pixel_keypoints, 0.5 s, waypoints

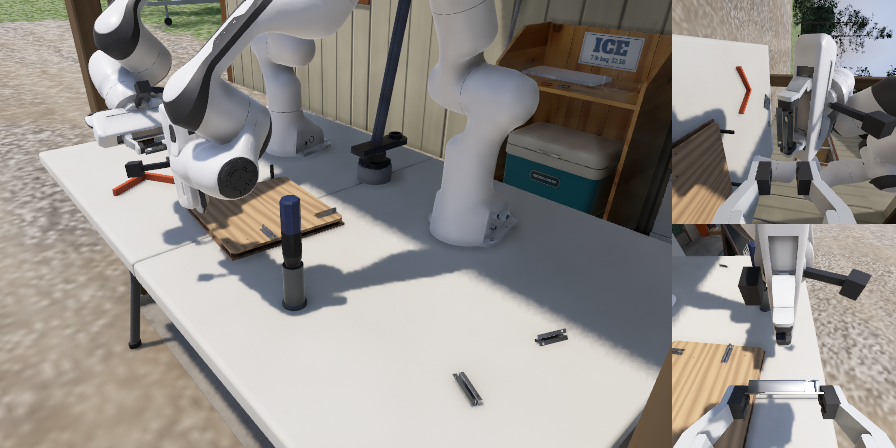R -376 -167 1043, 57 73 -38, -77 31 -56, 57. L -330 -143 993, -63 -25 74, -8 -92 -39, 20. Camera 587, 0 -88 -48

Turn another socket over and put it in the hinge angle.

R297325500336375497305385503 L350400538324372534328400534
